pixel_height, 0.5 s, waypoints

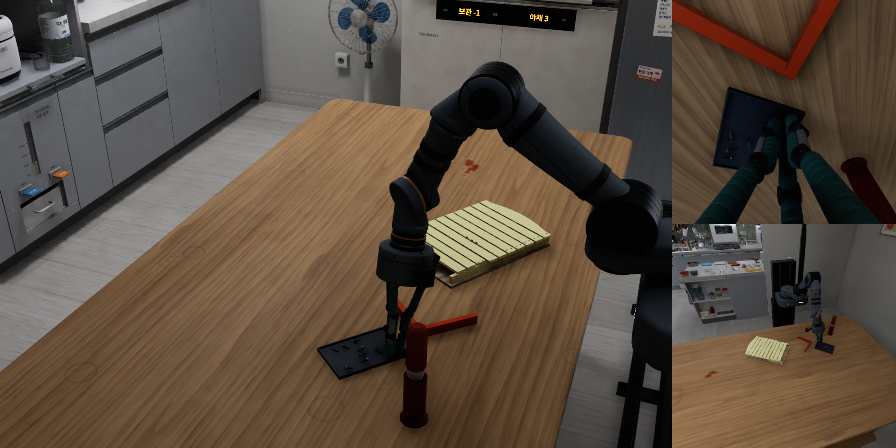R 90 927 1175, -12 97 -22, 99 13 0, 10. Base. Camera 945, -1 49 87, 100 2 0

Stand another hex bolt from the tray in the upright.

R393341027500501500499 B500500500
